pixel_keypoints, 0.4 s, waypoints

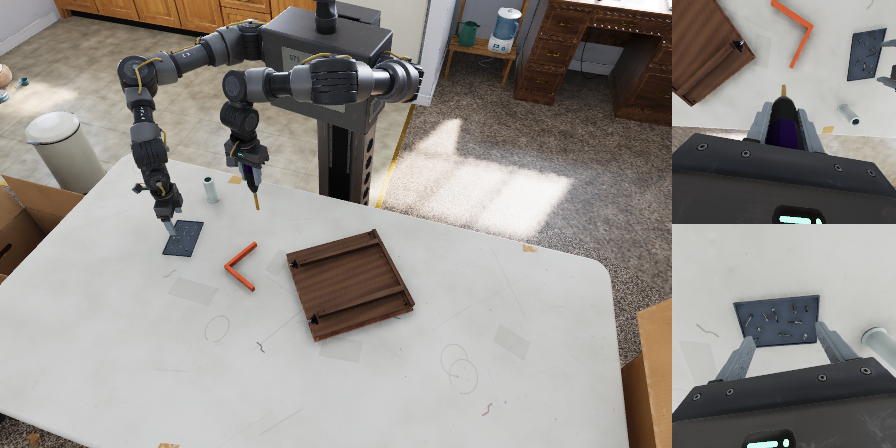R -526 -11 1427, 0 64 77, -4 -76 64, 85. L -240 -131 1243, 0 65 76, -89 -35 29, 33. Base. Camera 1166, 1 -65 -76

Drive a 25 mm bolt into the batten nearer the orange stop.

R339462515352506530345493498 L409380499413428495418432503 B500500501
